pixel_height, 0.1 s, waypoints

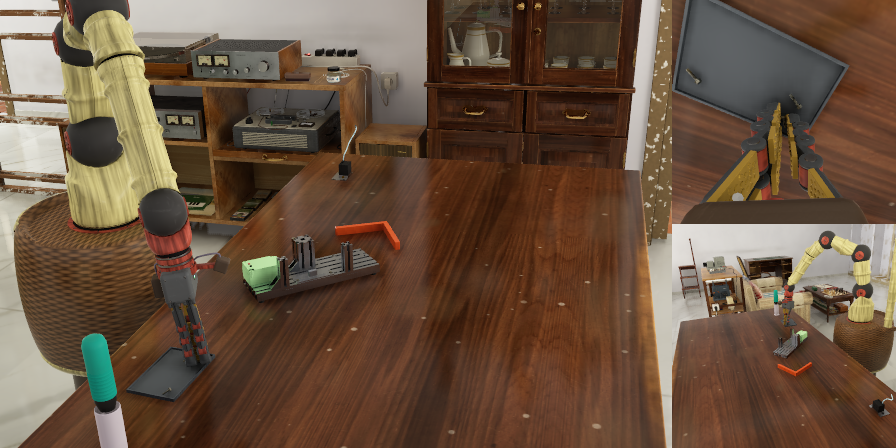R -287 785 1269, 11 99 -5, -10 6 99, 6. Base. Camera 809, -2 39 92, 100 4 0

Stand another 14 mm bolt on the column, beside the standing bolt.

R195352025500500500498 B500500500
